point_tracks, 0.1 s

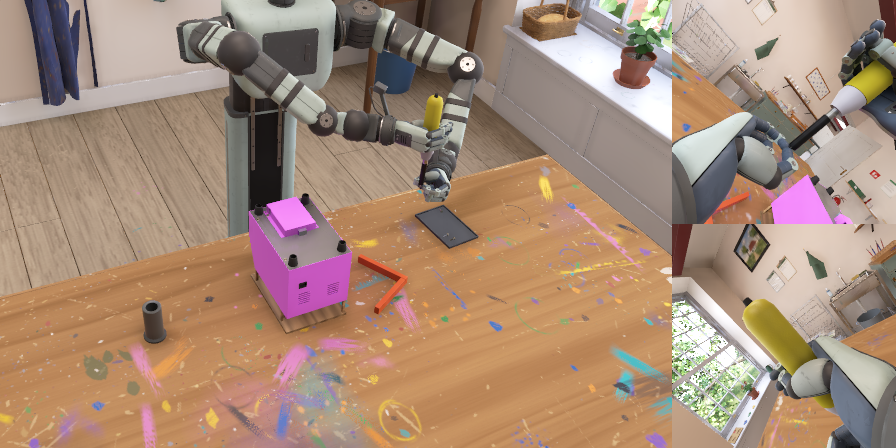R 241 -207 1603, 92 -24 31, 39 60 -70, 0, tips 12 46 97, 17 38 103, 4 33 100, -10 35 100. L 185 -81 1679, -78 15 -61, -58 -54 61, 0, tips 15 -35 90, 16 -45 91, 5 -38 53, -8 -36 47. Base. Camera 1218, 7 -77 -63
0: (397.7, 138.0, 1.566)
1: (445.7, 123.8, 1.610)
2: (450.4, 128.6, 1.596)
3: (0.012, 0.046, 0.097)
4: (0.017, 0.038, 0.103)
5: (0.004, 0.033, 0.100)
6: (-0.010, 0.035, 0.100)
10: (454.1, 180.5, 1.753)
11: (414.7, 184.3, 1.685)
12: (420.5, 188.9, 1.673)
13: (0.015, -0.035, 0.090)
14: (0.016, -0.045, 0.091)
15: (0.005, -0.038, 0.053)
16: (-0.008, -0.036, 0.047)
base: (0.000, 0.000, 0.000)

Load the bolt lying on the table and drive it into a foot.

0: (397.7, 137.2, 1.565)
1: (445.6, 123.3, 1.609)
2: (450.4, 128.2, 1.595)
3: (0.016, 0.064, 0.086)
4: (0.015, 0.022, 0.094)
5: (0.005, 0.032, 0.100)
6: (-0.009, 0.033, 0.099)
10: (454.1, 180.4, 1.753)
11: (414.7, 184.2, 1.685)
12: (420.5, 188.8, 1.673)
13: (0.016, -0.039, 0.087)
14: (0.017, -0.040, 0.088)
15: (0.005, -0.037, 0.053)
